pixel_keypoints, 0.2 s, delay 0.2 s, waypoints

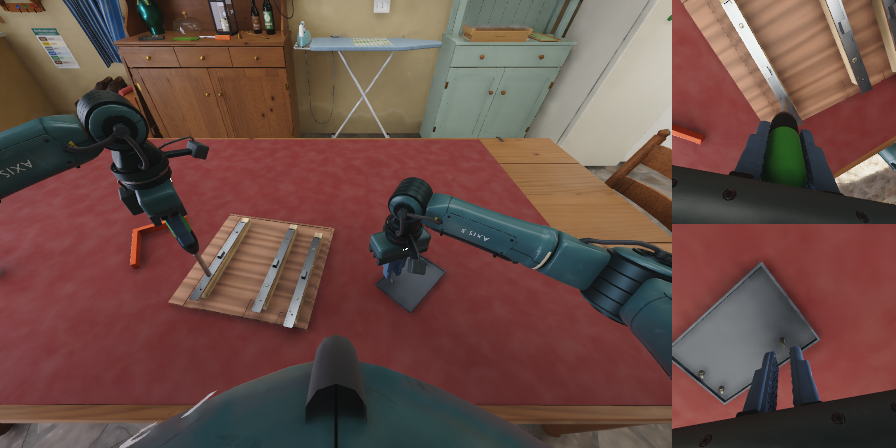R 127 106 588, 1 70 71, -94 24 -23, 14. L -282 15 479, 0 70 71, 60 57 -57, 30. Base. Head 0 45. Camera 522, 0 -71 -71

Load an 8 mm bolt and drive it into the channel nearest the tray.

R564526507560575504549579508 L316435511350519526347509490 B500500500 E501500
